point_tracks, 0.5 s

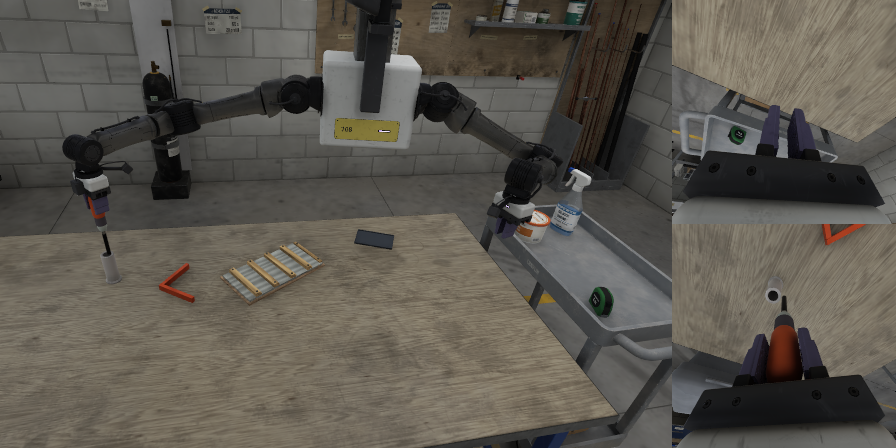R -689 -52 1254, -7 84 53, 78 38 -50, 35. L 469 19 1204, -7 84 54, -48 -50 72, 14. Base. Camera 969, 6 -84 -54
0: (86.9, 167.2, 1.189)
1: (91.9, 201.6, 1.267)
2: (101.5, 208.4, 1.240)
10: (516.5, 191.9, 1.139)
11: (499.2, 226.6, 1.216)
12: (508.5, 232.9, 1.192)
base: (0.000, 0.000, 0.000)

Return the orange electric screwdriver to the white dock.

0: (85.1, 169.9, 1.212)
1: (93.1, 205.7, 1.281)
2: (96.5, 208.1, 1.271)
10: (516.4, 192.0, 1.139)
11: (499.1, 226.7, 1.217)
12: (508.4, 233.0, 1.192)
